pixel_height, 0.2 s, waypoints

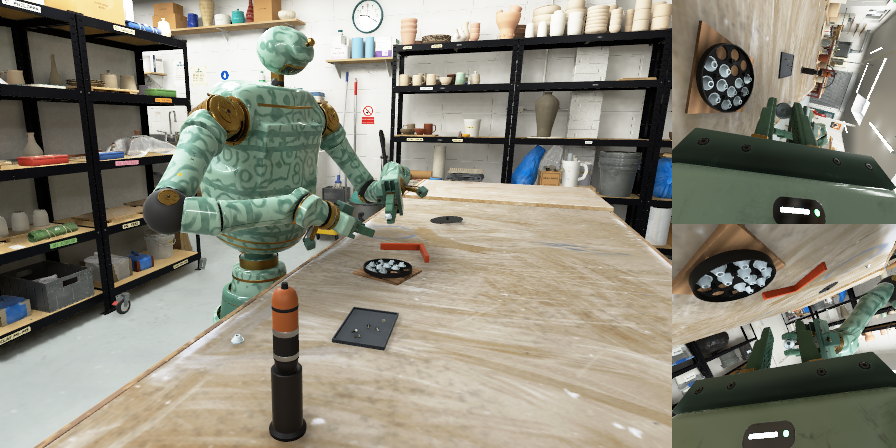R 76 270 1100, 72 39 58, -56 -17 81, 32. L 145 239 1140, -17 39 -91, -22 -91 -35, 22. Base. Camera 385, 0 23 97, 100 0 0

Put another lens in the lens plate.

R369225122 L389214146500500500495 B500500500
